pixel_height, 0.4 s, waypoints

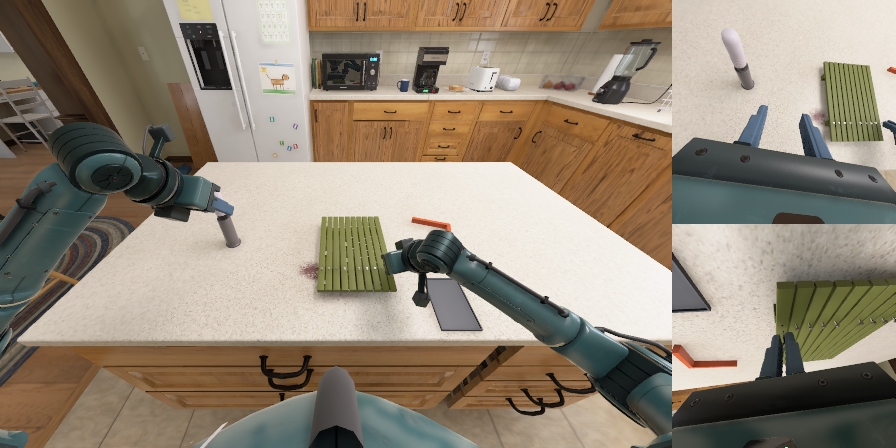R 150 455 396, -15 81 57, -96 0 -26, 6. L -246 262 376, 11 76 64, 98 0 -17, 45. Base. Head 0 39. Camera 523, 0 63 78, 100 0 0

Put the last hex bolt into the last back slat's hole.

R391265062501499499497 L215207262 B500500500 E499500
